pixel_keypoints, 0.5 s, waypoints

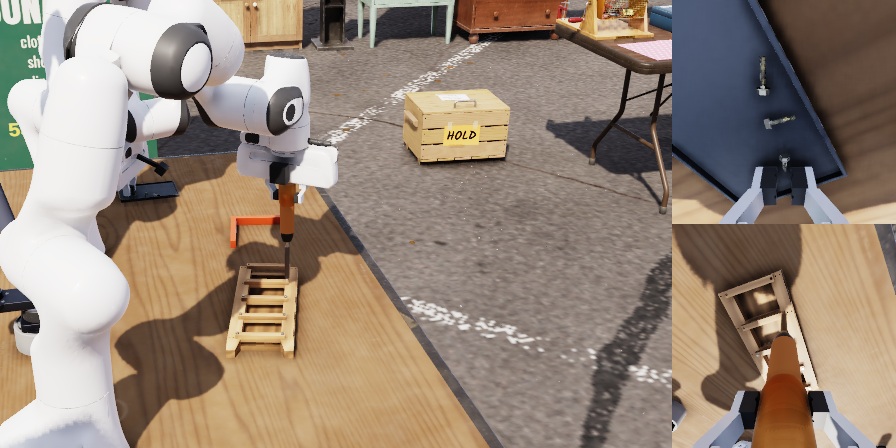R -97 -57 1764, -2 90 44, 95 16 -27, 34. L -531 -90 2291, -3 90 43, -20 42 -89, 10. Camera 940, 2 -90 -43

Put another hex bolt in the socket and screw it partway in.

R450377502446459499455462505 L290383501291453499297444502
